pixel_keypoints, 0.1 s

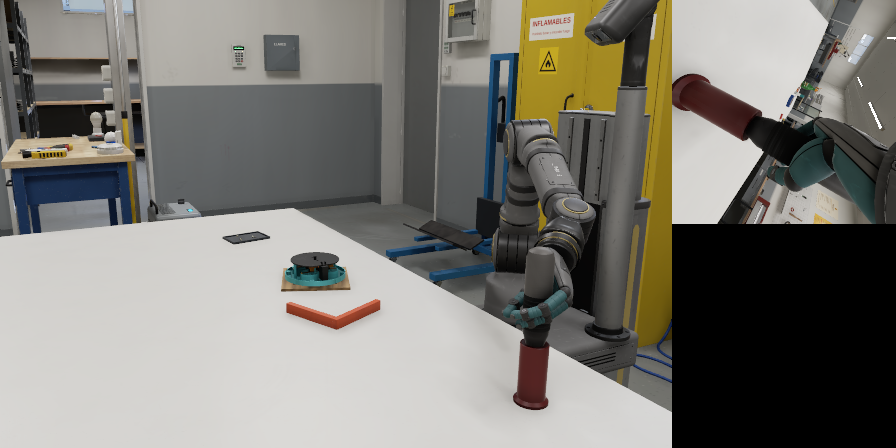R 243 123 823, -86 48 -18, 32 22 -92, 13, tips 13 26 104, 18 53 105, 4 50 105. Base. Camera 448, -1 -97 -23

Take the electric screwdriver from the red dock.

R746568500669627503686642497t500496501i500502500m500496500
